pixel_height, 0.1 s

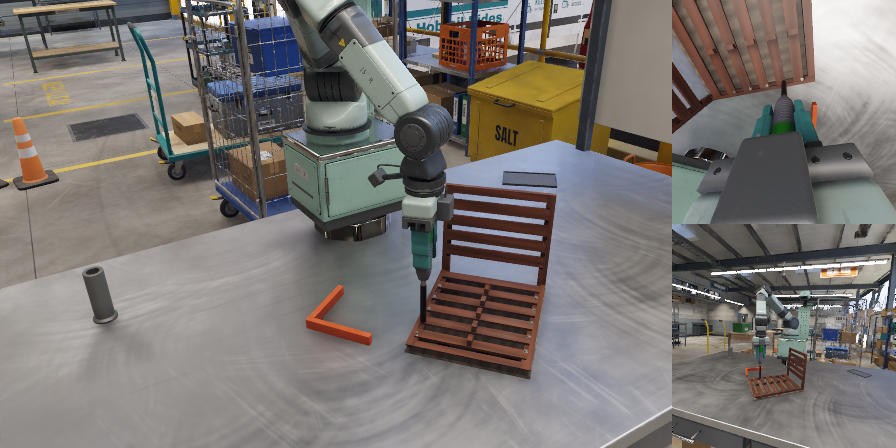R 125 497 863, 2 100 0, -40 1 -92, 30. Camera 656, -3 44 90, 100 6 0

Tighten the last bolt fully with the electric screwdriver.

R422258159507500497470
